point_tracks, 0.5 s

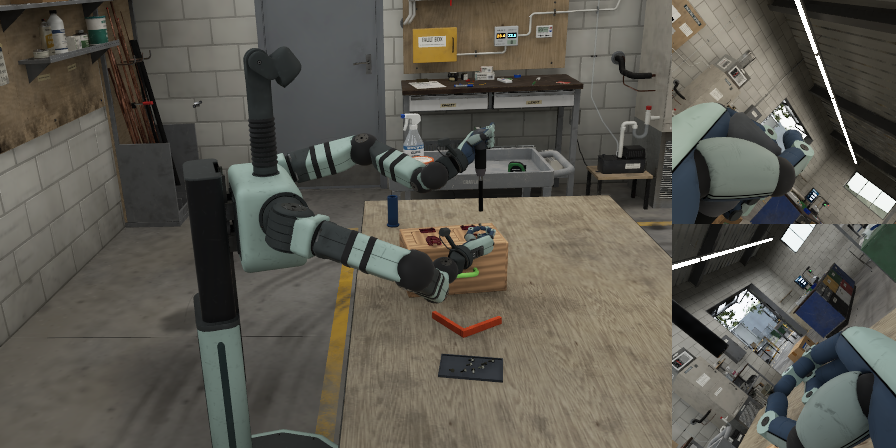R 389 9 1819, 13 -55 82, 99 -2 -16, 0, tips 15 33 89, 16 45 91, 6 38 53, -8 36 47. L 417 -232 1711, 90 -25 -36, -16 58 -80, 0, tips 33 -53 86, 17 -31 66, 5 -27 62, -7 -25 57. Base. Camera 892, -5 -94 -34
0: (481.3, 252.5, 1.720)
1: (475.2, 226.4, 1.820)
2: (482.8, 226.3, 1.817)
3: (0.015, 0.033, 0.089)
4: (0.016, 0.045, 0.091)
5: (0.006, 0.038, 0.053)
6: (-0.008, 0.036, 0.047)
10: (453.6, 145.6, 1.754)
11: (499.2, 133.6, 1.703)
12: (498.9, 129.9, 1.719)
13: (0.033, -0.053, 0.086)
14: (0.017, -0.031, 0.066)
15: (0.005, -0.027, 0.062)
16: (-0.007, -0.025, 0.057)
base: (0.000, 0.000, 0.000)

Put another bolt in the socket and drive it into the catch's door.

0: (476.1, 253.9, 1.727)
1: (475.7, 225.9, 1.822)
2: (483.2, 225.9, 1.816)
3: (0.016, 0.039, 0.086)
4: (0.017, 0.040, 0.088)
5: (0.006, 0.038, 0.052)
10: (452.7, 156.5, 1.758)
11: (498.5, 144.2, 1.717)
12: (497.5, 140.4, 1.733)
13: (0.028, -0.063, 0.080)
14: (0.017, -0.037, 0.042)
15: (0.005, -0.038, 0.044)
16: (-0.007, -0.037, 0.041)
